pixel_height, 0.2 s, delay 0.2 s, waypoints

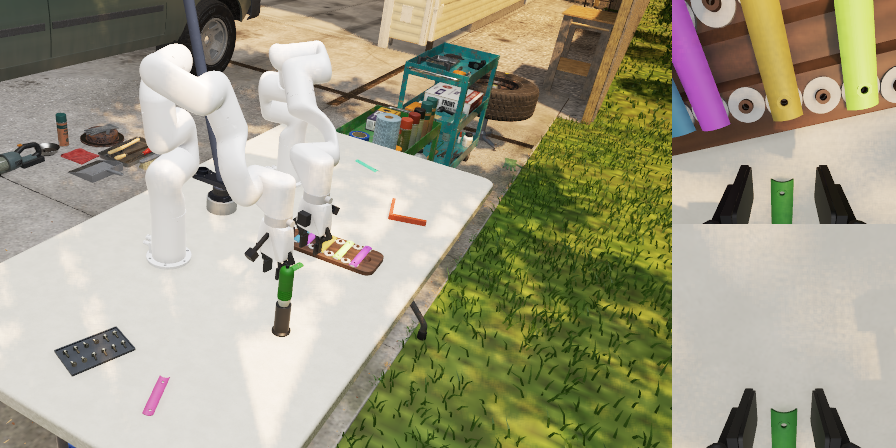R -54 967 1418, 0 100 0, -77 0 63, 40. L 43 947 1534, 0 100 0, 78 0 -63, 46. Camera 1010, 6 49 87, 99 -12 0

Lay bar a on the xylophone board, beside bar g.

R273267043500500500500 L306248045500500500494
